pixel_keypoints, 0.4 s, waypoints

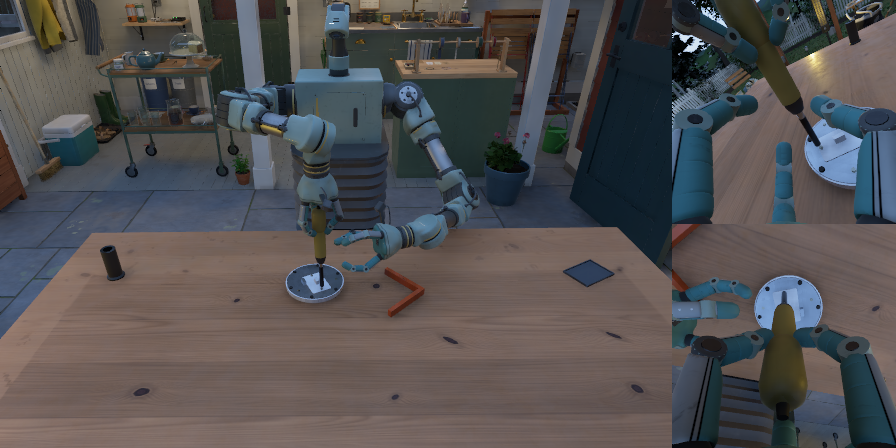R -41 11 1112, 2 84 55, -97 -13 22, 22, tips 0 -20 145, 17 9 145, -16 9 146. L 22 64 1159, -94 18 -28, -34 -48 81, 58, tips 0 37 147, 32 -18 147, -32 -19 147. Base. Camera 1545, -1 -86 -51

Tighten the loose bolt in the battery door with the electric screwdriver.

R479443503487509505476506502t502529482i468476473m528483480 L551523500501524503514550497t500500500i501500500m499500500 B500500500
